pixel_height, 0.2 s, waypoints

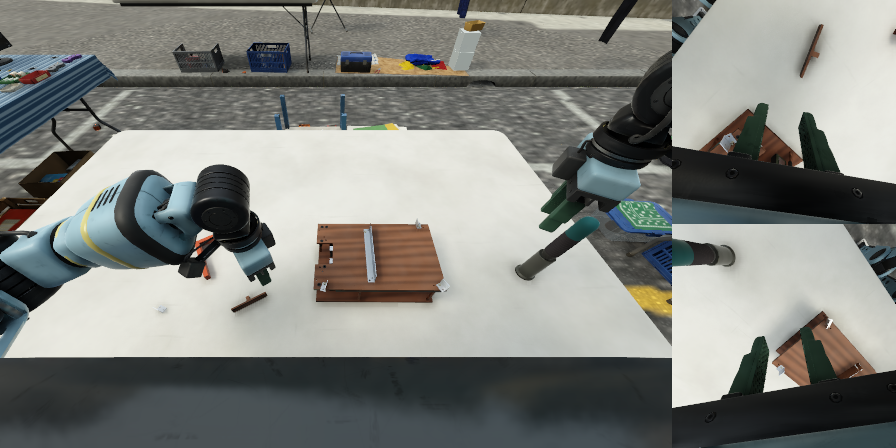R 365 312 264, 1 100 -1, -52 0 -85, 34. L -154 443 227, 0 100 0, -58 0 81, 34. Base. Camera 611, 0 78 62, 100 0 0

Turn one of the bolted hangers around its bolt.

R529222294500473501500 L277271163500531500500 B500500500
